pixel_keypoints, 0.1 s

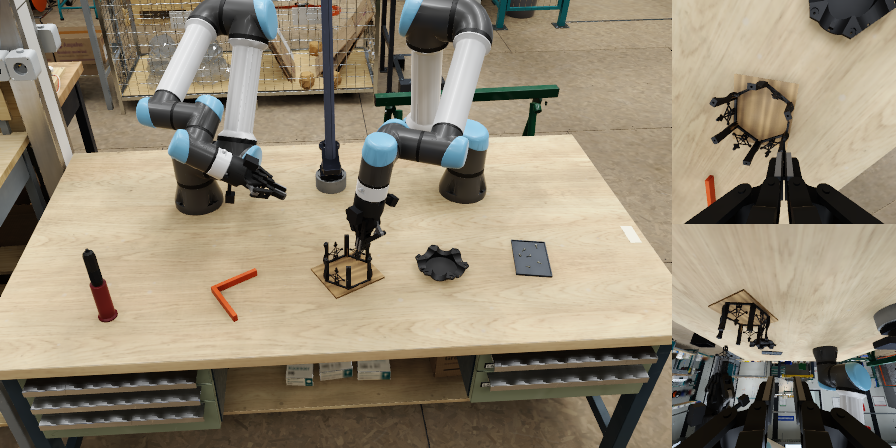R -157 -89 1693, 85 39 36, -6 -60 80, 20. L 64 43 1596, -13 78 62, 64 54 -54, 2. Camera 1168, -1 -79 -61

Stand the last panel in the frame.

R400420500440455500441442500 L528489508528547509525542507
